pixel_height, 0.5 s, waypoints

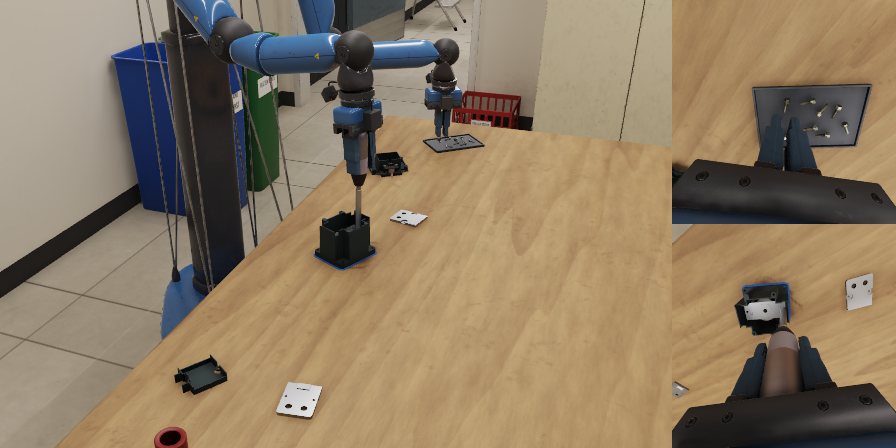R 41 545 1308, 6 100 -7, 65 2 76, 36. L 289 696 1905, 1 100 0, 99 -1 10, 9. Base. Camera 737, -1 46 89, 100 2 0

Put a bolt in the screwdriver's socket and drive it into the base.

R360166186500500500490 L441131040500500500501 B500500500
